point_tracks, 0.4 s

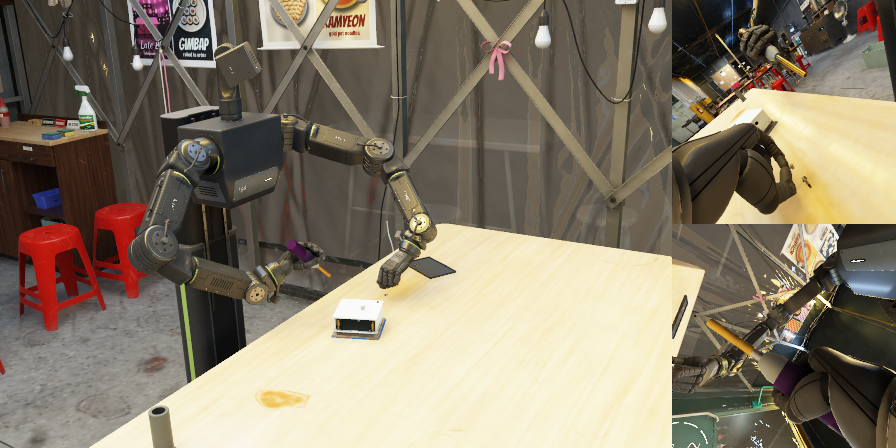R -38 88 1903, 99 -3 -14, 5 -83 55, 0, tips 13 37 101, 18 41 104, 5 37 101, -10 40 102, -23 39 90. L 143 185 2020, -14 95 29, 72 -10 69, 0, tips 15 -34 90, 16 -45 92, 6 -38 54, -8 -36 48, -18 -34 44. Base. Camera 837, -5 -95 -31
0: (276.6, 256.9, 1.920)
1: (320.5, 259.2, 1.898)
2: (320.9, 252.7, 1.909)
3: (0.013, 0.037, 0.101)
4: (0.018, 0.041, 0.104)
5: (0.005, 0.037, 0.101)
6: (-0.010, 0.040, 0.102)
7: (-0.023, 0.039, 0.090)
10: (392.9, 248.9, 1.985)
11: (388.1, 288.0, 2.027)
12: (383.3, 289.2, 2.013)
13: (0.015, -0.034, 0.090)
14: (0.016, -0.045, 0.092)
15: (0.006, -0.038, 0.054)
16: (-0.008, -0.036, 0.048)
17: (-0.018, -0.034, 0.044)
base: (0.000, 0.000, 0.000)

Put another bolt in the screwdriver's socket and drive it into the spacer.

0: (287.1, 250.0, 1.922)
1: (330.2, 256.8, 1.895)
2: (331.4, 250.0, 1.905)
3: (0.017, 0.062, 0.087)
4: (0.015, 0.017, 0.088)
5: (0.004, 0.035, 0.100)
7: (-0.024, 0.037, 0.090)
10: (399.9, 245.8, 2.004)
11: (387.6, 284.3, 2.039)
12: (384.9, 285.3, 2.021)
13: (0.016, -0.037, 0.089)
14: (0.017, -0.041, 0.090)
16: (-0.009, -0.035, 0.049)
